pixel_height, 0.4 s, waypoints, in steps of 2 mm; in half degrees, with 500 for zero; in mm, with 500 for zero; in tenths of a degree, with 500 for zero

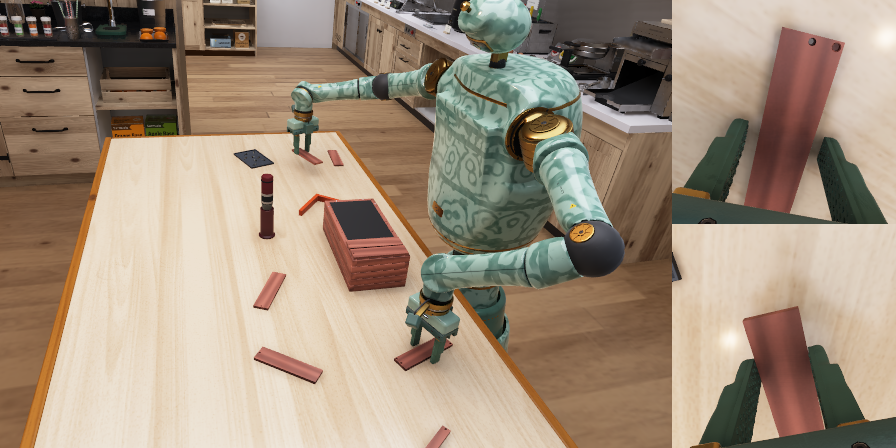R -73 744 1791, 0 100 0, 78 0 62, 37. L 257 801 840, 0 100 0, -58 0 81, 53. Base. Camera 1575, 4 51 86, 100 -7 0

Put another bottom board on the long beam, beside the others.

R301149415500500500497 L424348387500500500495 B500500500
